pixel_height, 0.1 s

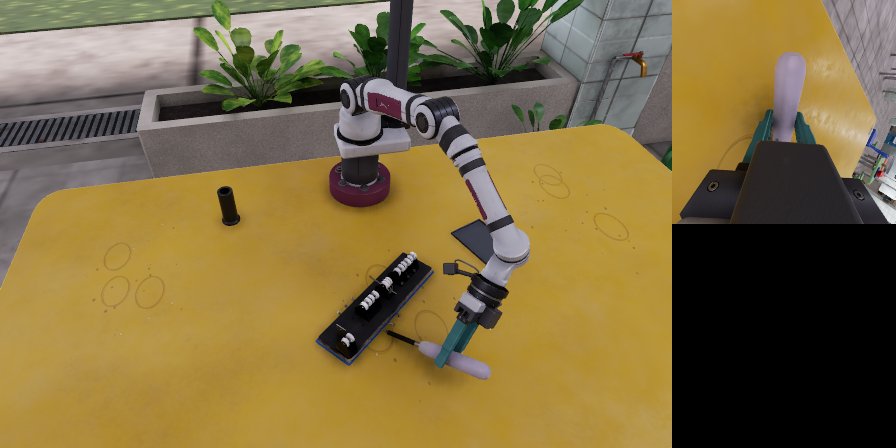R 191 815 499, -44 78 -44, -65 -62 -44, 29. Camera 860, -2 68 73, 100 2 0

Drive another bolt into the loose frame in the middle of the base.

R443357046499500499471
